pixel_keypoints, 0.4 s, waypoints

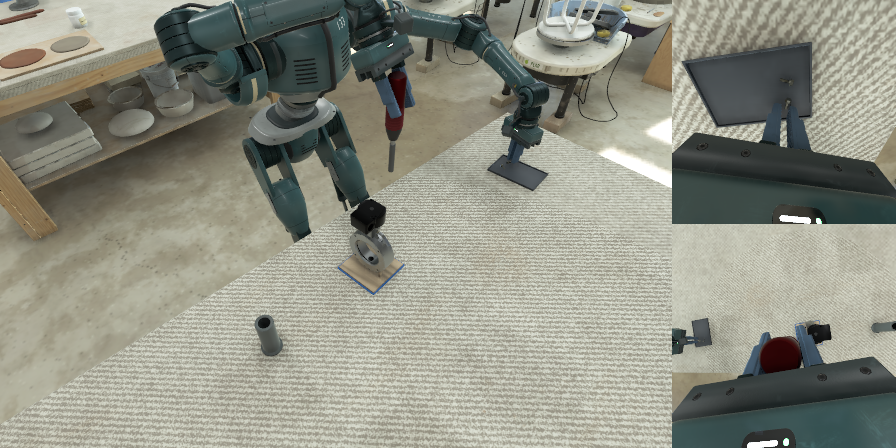R 122 -220 769, 41 82 39, -66 57 -49, 35. L 545 -205 1269, 5 69 73, -43 -64 63, 10. Base. Camera 836, -5 -68 -73

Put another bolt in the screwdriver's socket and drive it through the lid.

R540226499567318488560325510 L685353506670398508678408503 B500500500
